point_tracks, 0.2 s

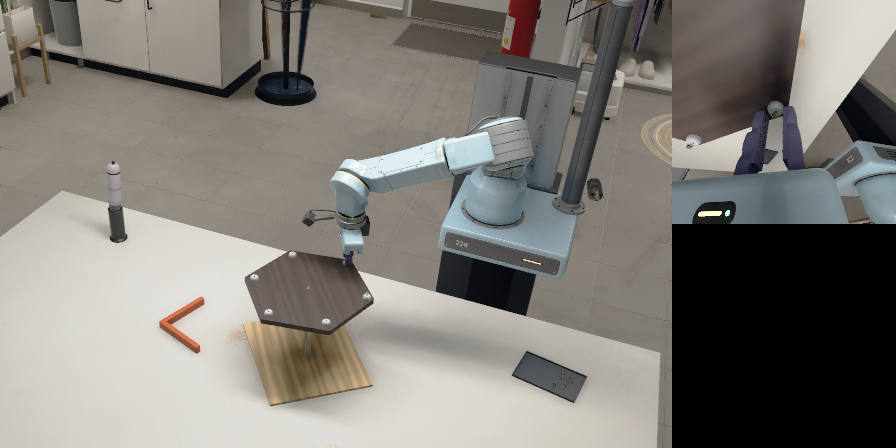R 26 67 1788, -6 81 58, -12 -58 81, 18. Base. Camera 1266, 6 -83 -56
0: (350.1, 209.0, 1.718)
1: (347.5, 257.5, 1.772)
2: (345.3, 247.3, 1.803)
base: (0.000, 0.000, 0.000)

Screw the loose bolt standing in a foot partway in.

0: (349.1, 209.0, 1.717)
1: (349.5, 257.0, 1.774)
2: (340.1, 248.1, 1.799)
